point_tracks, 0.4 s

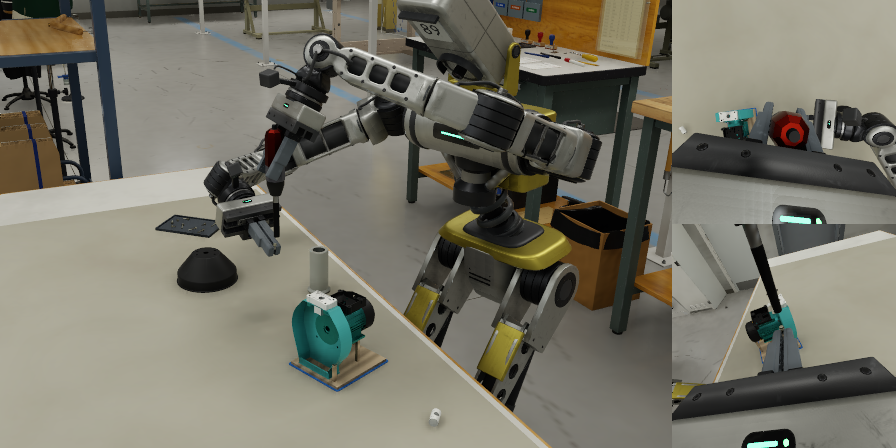R -114 42 1341, 50 61 -61, -85 20 -49, 3. L -111 -92 1262, -45 88 11, -45 -33 83, 30. Base. Camera 724, 1 -93 -38
0: (242.0, 206.3, 1.415)
1: (276.4, 245.1, 1.347)
2: (265.2, 247.9, 1.336)
10: (300.7, 103.3, 1.249)
11: (262.9, 164.0, 1.283)
12: (274.3, 172.1, 1.241)
base: (0.000, 0.000, 0.000)

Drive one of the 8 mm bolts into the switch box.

0: (243.3, 207.9, 1.408)
1: (278.9, 245.6, 1.338)
2: (266.1, 248.7, 1.326)
10: (301.0, 102.7, 1.249)
11: (264.2, 164.2, 1.279)
12: (273.3, 170.7, 1.245)
